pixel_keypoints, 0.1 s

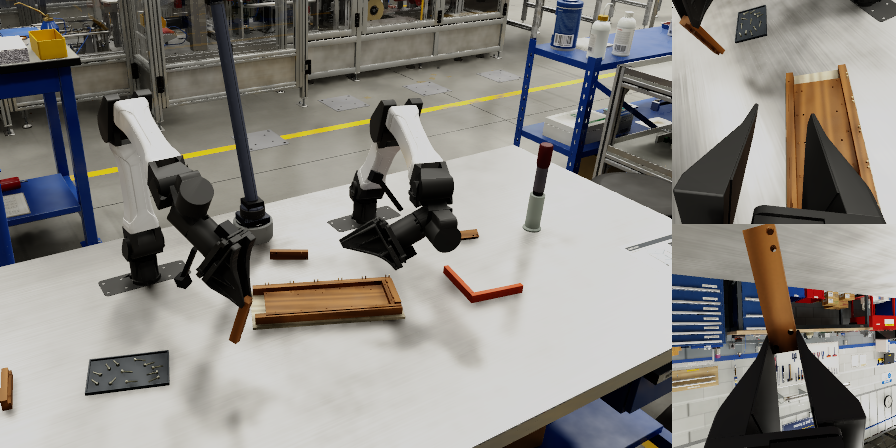R -167 134 1236, 71 69 -11, 42 -30 86, 21. L 20 35 1398, -87 49 0, -6 -9 99, 44. Camera 873, 2 -88 -48

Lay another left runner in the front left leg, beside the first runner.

R373531511421594515428585509 L557486499504523499507531494
